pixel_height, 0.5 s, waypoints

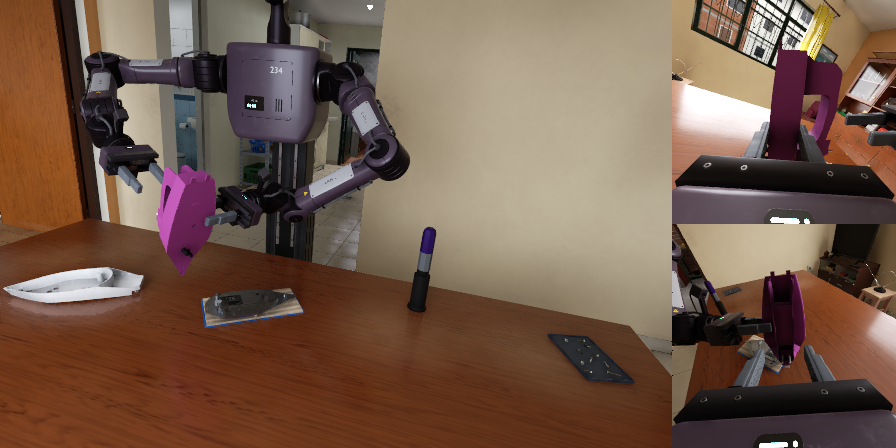R -395 223 824, 74 45 -51, -57 0 -82, 56. L -266 270 783, -58 1 -81, -76 -35 54, 38. Base. Camera 493, 3 32 95, 100 -8 0

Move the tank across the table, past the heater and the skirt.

R170203241501501497500 L203213223500500500491 B500500500
